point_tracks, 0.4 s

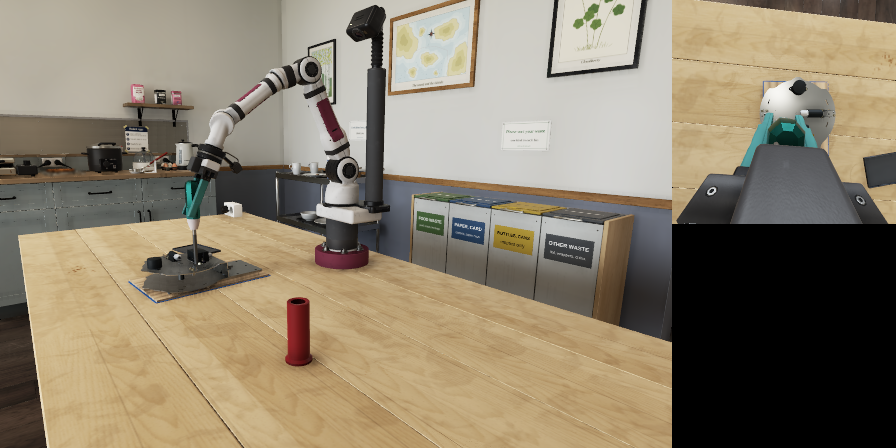R -372 -32 1082, -33 94 -7, -61 -16 78, 31. Camera 377, 1 -98 -19
0: (205.1, 166.5, 1.091)
1: (192.1, 211.9, 1.063)
2: (185.3, 209.3, 1.102)

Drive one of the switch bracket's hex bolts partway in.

0: (205.1, 166.2, 1.091)
1: (190.0, 210.8, 1.075)
2: (187.3, 209.7, 1.090)
